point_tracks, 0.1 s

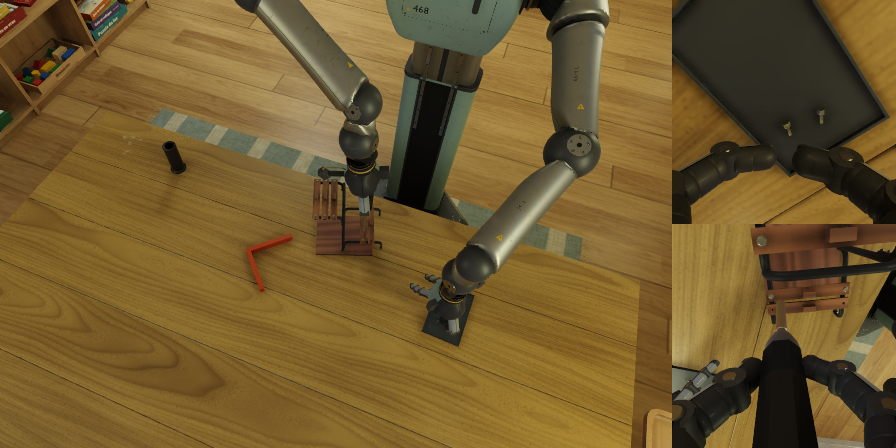R 69 -53 1103, 11 47 87, 1 -88 48, 22, tips 0 -21 144, 23 77 145, 0 18 145, -23 78 145. L 257 230 1165, 0 53 85, 39 78 -48, 9, tips 0 14 129, 23 -102 129, 0 -12 131, -23 -96 135. Base. Camera 1143, 0 -53 -85
0: (361.2, 171.7, 0.998)
1: (364.4, 208.3, 1.093)
2: (364.1, 193.2, 1.113)
3: (0.000, -0.021, 0.144)
4: (0.023, 0.077, 0.145)
5: (0.000, 0.018, 0.145)
6: (-0.023, 0.078, 0.145)
10: (448.2, 296.4, 1.063)
11: (441.0, 320.5, 1.158)
12: (435.2, 310.2, 1.172)
13: (0.000, 0.014, 0.129)
14: (0.023, -0.102, 0.129)
15: (0.000, -0.012, 0.131)
16: (-0.023, -0.096, 0.135)
base: (0.000, 0.000, 0.000)

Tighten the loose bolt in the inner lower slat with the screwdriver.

0: (362.7, 172.7, 1.001)
1: (365.2, 208.3, 1.097)
2: (365.0, 198.8, 1.110)
3: (0.000, -0.001, 0.135)
5: (0.000, -0.011, 0.131)
10: (448.3, 296.6, 1.063)
11: (441.1, 320.7, 1.158)
12: (435.2, 310.5, 1.172)
16: (-0.023, -0.100, 0.131)
